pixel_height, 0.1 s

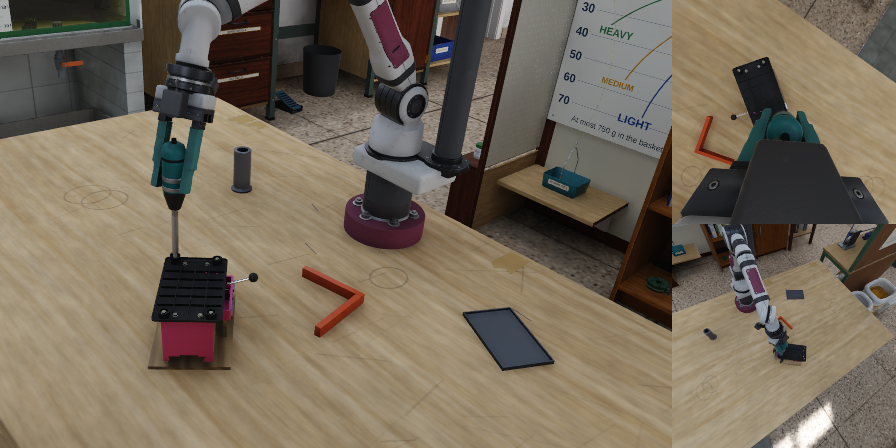R -206 457 901, -12 94 -33, -94 -1 33, 37. Camera 699, 5 49 87, 100 -9 0

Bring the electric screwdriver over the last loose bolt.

R171174255500500500490
